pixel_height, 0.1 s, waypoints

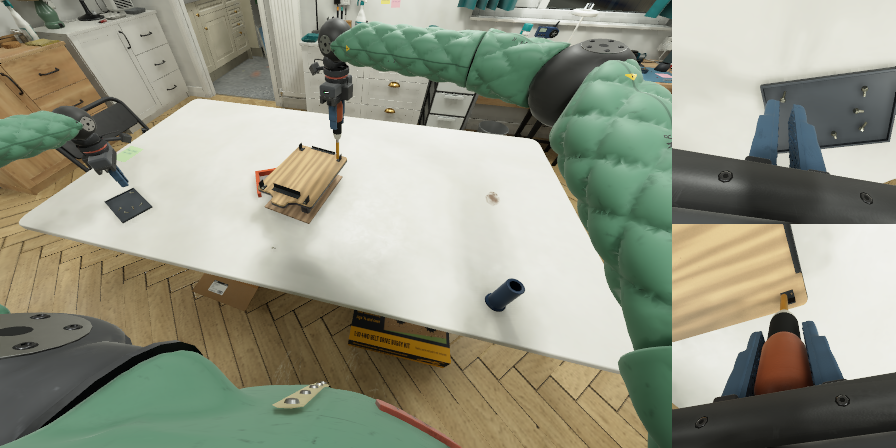R 5 374 736, 2 100 -1, 49 0 87, 34. L -729 546 651, 0 100 0, 49 0 -87, 11. Camera 601, 0 76 65, 100 0 0

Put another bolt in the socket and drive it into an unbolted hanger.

R336121228500500501466 L122180056501499499500
